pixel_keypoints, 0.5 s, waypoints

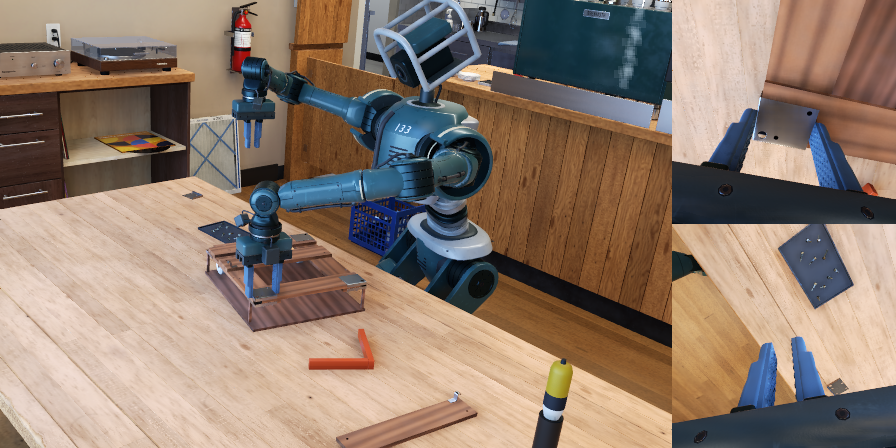R -235 -227 2072, -8 93 36, -90 9 -43, 16. L -159 141 1590, -7 93 36, 88 -11 47, 51. Base. Camera 803, 8 -93 -36

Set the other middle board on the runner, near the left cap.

L428515499444588501408596496 B500500500
